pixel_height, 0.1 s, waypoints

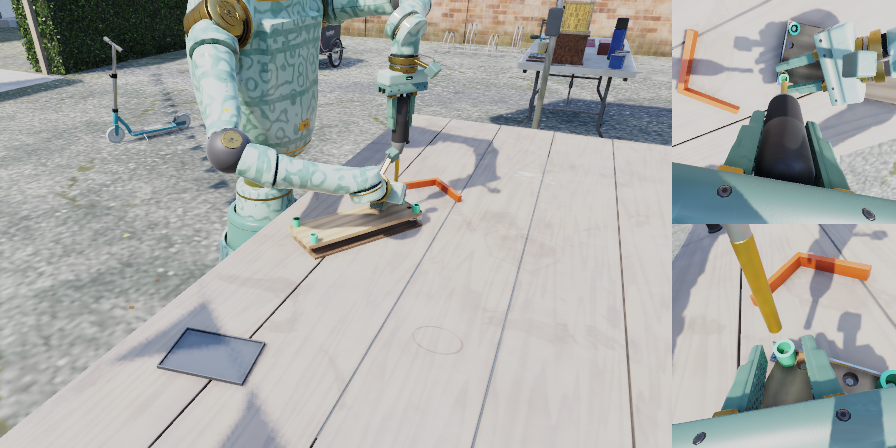R 148 522 1115, 41 47 78, 89 -1 -46, 34. L 151 339 1121, 0 100 0, -88 0 -48, 36. Base. Camera 577, 0 48 88, 100 0 0

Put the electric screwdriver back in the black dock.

R392187073499500501501 L402112254499499500490 B500501500
